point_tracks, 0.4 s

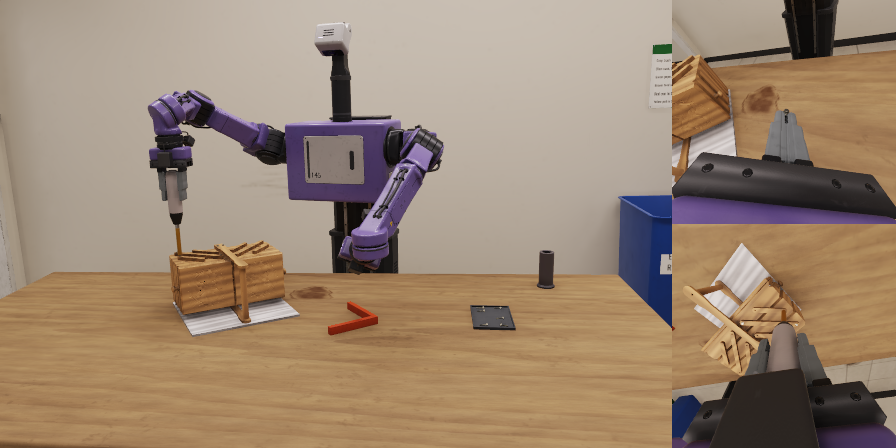R -413 -73 1577, 3 98 21, -99 0 15, 35. L 43 97 1549, -15 27 95, 94 35 5, 2. Base. Camera 1324, -4 -98 -21
0: (169.1, 147.5, 1.552)
1: (183.7, 194.4, 1.573)
2: (163.1, 194.6, 1.581)
10: (361.4, 250.7, 1.435)
11: (356.2, 263.0, 1.549)
12: (348.1, 260.0, 1.548)
base: (0.000, 0.000, 0.000)

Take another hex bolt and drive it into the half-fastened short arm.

0: (169.0, 148.7, 1.552)
1: (177.3, 195.7, 1.576)
2: (169.4, 195.8, 1.579)
10: (335.1, 249.0, 1.452)
11: (317.5, 249.9, 1.564)
12: (310.3, 249.9, 1.555)
